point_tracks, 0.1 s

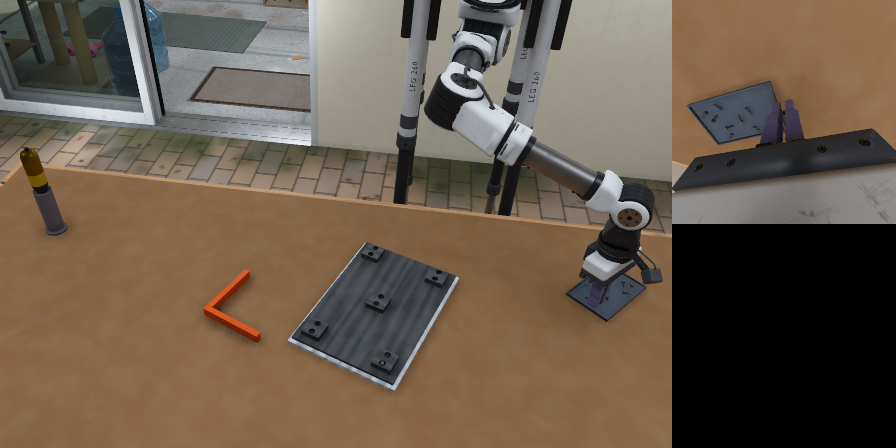R 508 145 1171, 0 78 62, -81 37 -47, 6. Base. Camera 1671, 1 -77 -64
0: (613.5, 251.3, 1.096)
1: (599.5, 294.8, 1.177)
2: (591.4, 300.5, 1.165)
base: (0.000, 0.000, 0.000)

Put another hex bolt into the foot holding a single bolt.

0: (581.2, 246.9, 1.092)
1: (576.3, 296.4, 1.159)
2: (569.7, 300.8, 1.150)
